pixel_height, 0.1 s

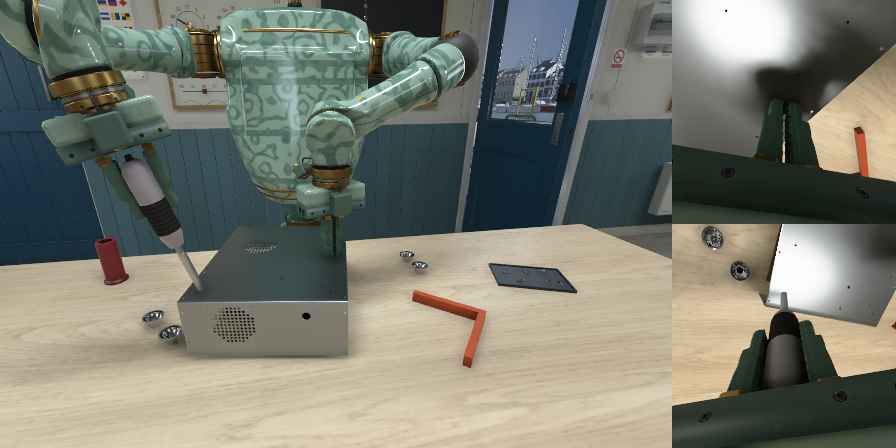R -238 115 392, 22 97 11, 86 -25 45, 31. L -10 245 524, 0 100 0, 89 0 45, 5. Base. Camera 364, 0 35 94, 100 1 0

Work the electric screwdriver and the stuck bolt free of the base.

R154202250501500500469 L332253109500500500499 B500500500
